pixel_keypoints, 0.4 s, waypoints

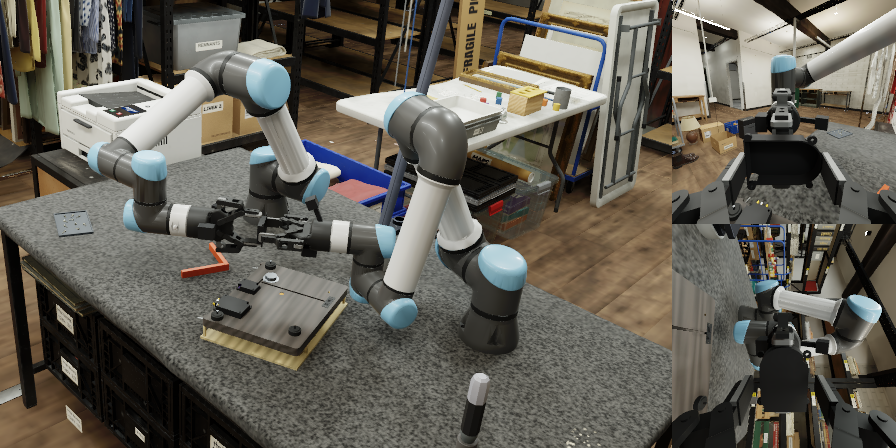R -194 10 1704, 99 10 -1, 9 -89 -44, 65. L -159 14 1707, -100 -10 1, 6 -44 90, 74. Camera 1032, 9 -89 -44

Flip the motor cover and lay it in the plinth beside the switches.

R366497500416522497417488504 L482515500434495498429519503
